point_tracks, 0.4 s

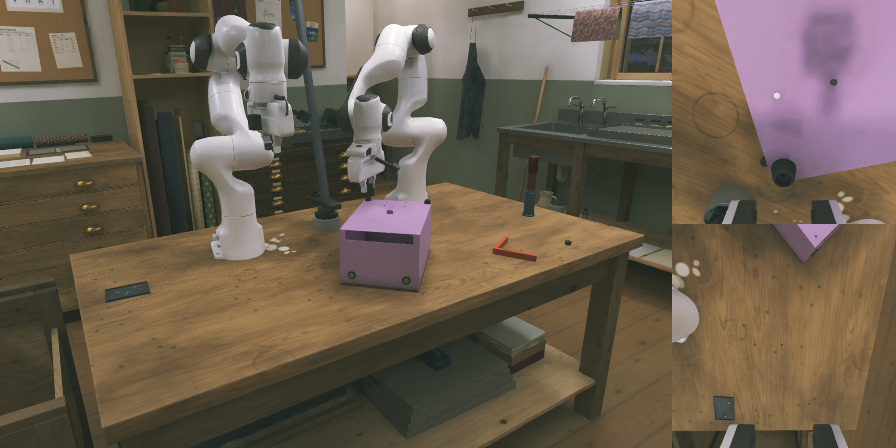R -160 -194 1204, 3 95 31, 51 26 -82, 36. L 103 -121 1558, 3 95 31, -49 29 -82, 34. Camera 592, -3 -95 -32
0: (267.7, 96.0, 1.166)
1: (266.7, 144.1, 1.227)
2: (275.7, 146.9, 1.181)
10: (366.4, 148.7, 1.521)
11: (363.0, 187.6, 1.536)
12: (370.3, 183.8, 1.581)

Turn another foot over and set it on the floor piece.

0: (267.7, 95.9, 1.166)
1: (266.8, 144.1, 1.227)
2: (275.8, 146.9, 1.181)
10: (366.6, 147.3, 1.520)
11: (363.3, 186.2, 1.535)
12: (370.5, 182.5, 1.580)
